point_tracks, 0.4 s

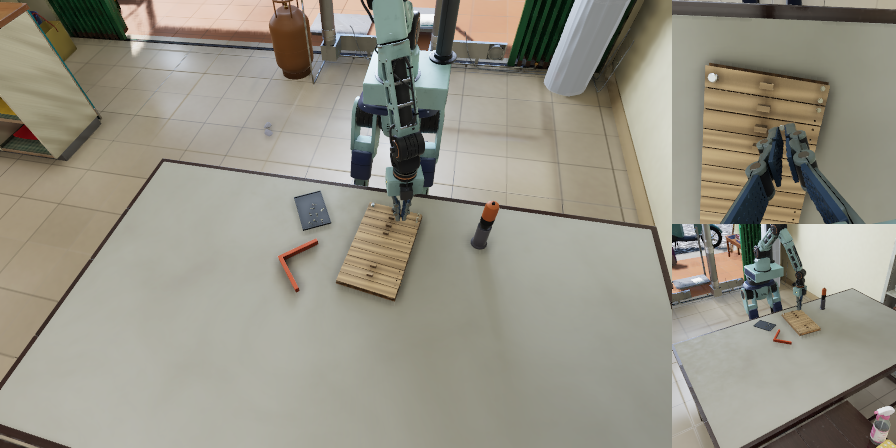R 196 -29 1189, 7 59 81, 100 -9 -3, 6. Base. Camera 1025, -8 -60 -80
0: (402.3, 187.2, 1.092)
1: (395.5, 213.7, 1.189)
2: (404.1, 212.9, 1.189)
base: (0.000, 0.000, 0.000)

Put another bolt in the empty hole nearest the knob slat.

0: (419.0, 201.7, 1.077)
1: (410.5, 221.5, 1.185)
2: (419.0, 221.2, 1.183)
